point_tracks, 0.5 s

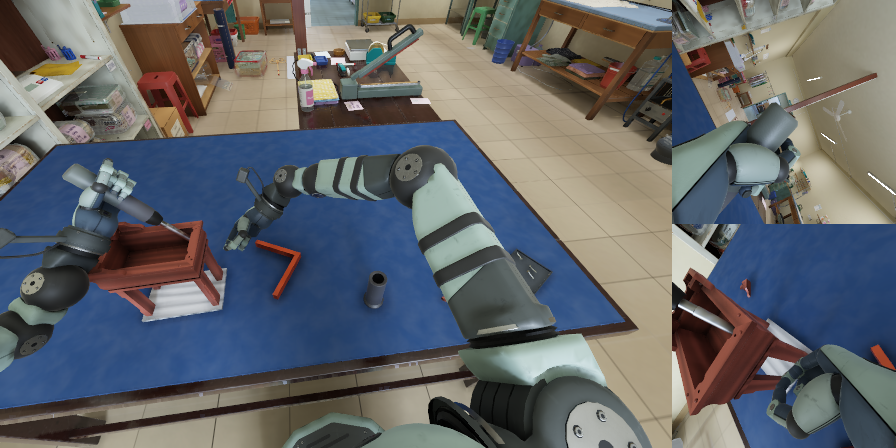R -233 59 568, -41 80 -44, -56 16 81, 0, tips 15 34 90, 16 43 92, 6 37 56, -8 35 50. L -341 -92 433, 71 -69 -9, 49 59 -65, 0, tips 30 -55 85, 17 -30 59, 5 -30 59, -8 -26 54. Base. Head -23 48. Camera 1359, 0 -67 -75
0: (255.7, 206.9, 0.621)
1: (226.5, 250.3, 0.560)
2: (224.3, 251.1, 0.576)
3: (0.015, 0.034, 0.090)
4: (0.016, 0.043, 0.092)
5: (0.006, 0.037, 0.056)
6: (-0.008, 0.035, 0.050)
10: (78.0, 217.9, 0.444)
11: (124.1, 169.1, 0.427)
12: (124.4, 163.5, 0.440)
13: (0.030, -0.055, 0.085)
14: (0.017, -0.030, 0.059)
15: (0.005, -0.030, 0.059)
16: (-0.008, -0.026, 0.054)
base: (0.000, 0.000, 0.000)
head: (-0.394, 0.837)

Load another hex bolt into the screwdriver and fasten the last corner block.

0: (255.8, 207.0, 0.621)
1: (226.6, 250.4, 0.560)
2: (224.4, 251.2, 0.576)
3: (0.015, 0.037, 0.089)
4: (0.016, 0.040, 0.090)
6: (-0.008, 0.035, 0.049)
10: (72.7, 215.0, 0.439)
11: (118.7, 165.3, 0.420)
12: (119.1, 159.7, 0.433)
13: (0.028, -0.059, 0.083)
14: (0.018, -0.037, 0.044)
15: (0.005, -0.038, 0.045)
16: (-0.009, -0.037, 0.044)
head: (-0.392, 0.837)
